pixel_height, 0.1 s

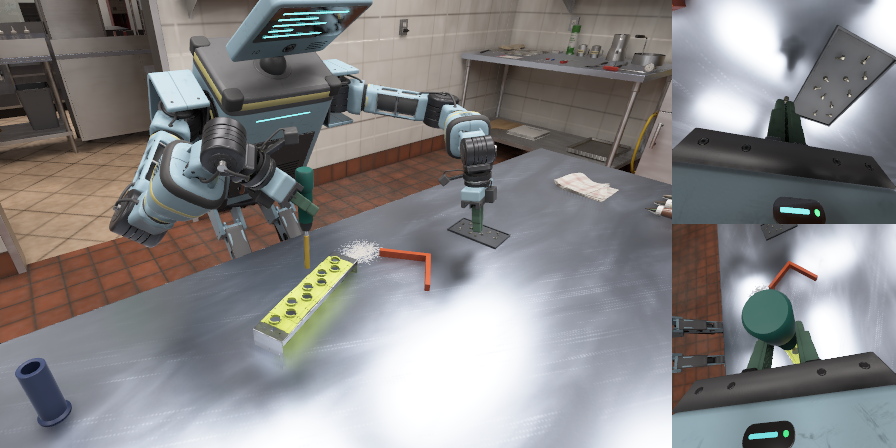R -58 358 701, 58 71 41, 58 0 -82, 29. L 380 540 933, 14 98 -12, 59 1 81, 2. Base. Camera 601, 0 49 87, 100 0 0

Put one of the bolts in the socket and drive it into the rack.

R305204245500500500471 L468227064497534499498
